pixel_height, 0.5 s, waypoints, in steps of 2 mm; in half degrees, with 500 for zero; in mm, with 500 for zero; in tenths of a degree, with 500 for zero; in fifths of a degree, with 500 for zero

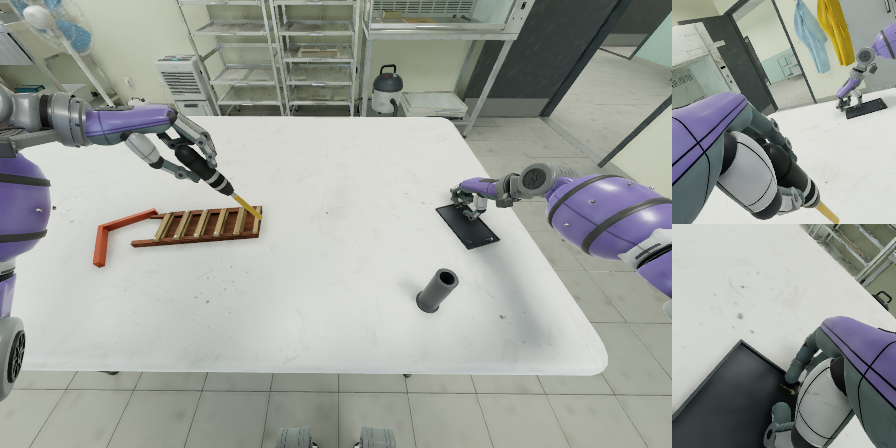R 361 473 449, -2 100 4, -36 -5 93, 13, tips 17 27 107, 17 66 107, 7 44 74, -10 40 66. L -231 233 325, 45 89 9, -71 41 -57, 22, tips 15 -25 124, 23 -62 125, 5 -61 125, -10 -43 56. Base. Head 0 50. Camera 1234, 0 77 64, 100 0 0

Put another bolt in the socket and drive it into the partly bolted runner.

R458212376499500500501t500500500i500500501m500500500r500501500 L257148521507499503485t501478493i498509497m500512494r500500500 B500500500
